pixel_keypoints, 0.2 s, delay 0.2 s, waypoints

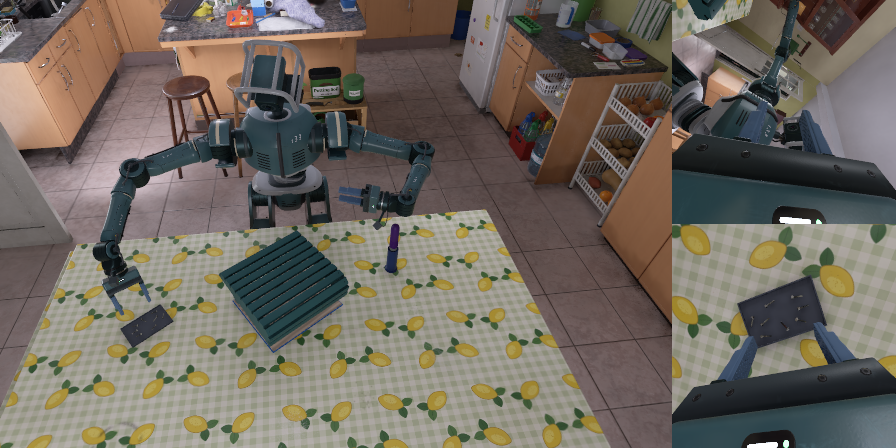R -676 271 1470, 26 89 38, -81 41 -41, 80. L 22 -98 1447, -98 -18 11, -3 -42 -91, 46. Base. Camera 1283, -2 -72 -70

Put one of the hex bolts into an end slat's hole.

R290573504309616492294622510 L541464500505447500506461500 B500500500
